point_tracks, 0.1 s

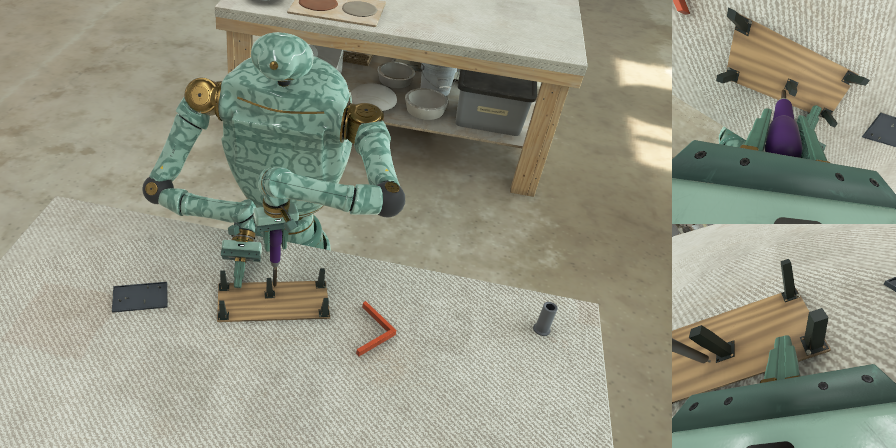R -280 169 1968, -7 95 -32, -100 -8 -1, 0. L -163 57 1865, -7 77 64, -96 13 -25, 35. Base. Camera 1441, 7 -76 -65
0: (241.5, 242.2, 2.006)
1: (240.4, 282.7, 1.968)
2: (233.4, 282.1, 1.968)
10: (275.2, 209.4, 1.788)
11: (264.6, 245.4, 1.858)
12: (284.6, 242.7, 1.872)
base: (0.000, 0.000, 0.000)

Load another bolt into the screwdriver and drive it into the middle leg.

0: (241.7, 243.3, 2.009)
1: (240.3, 283.9, 1.972)
2: (233.3, 283.3, 1.972)
10: (275.2, 210.9, 1.790)
11: (266.4, 246.6, 1.861)
12: (282.8, 244.3, 1.873)
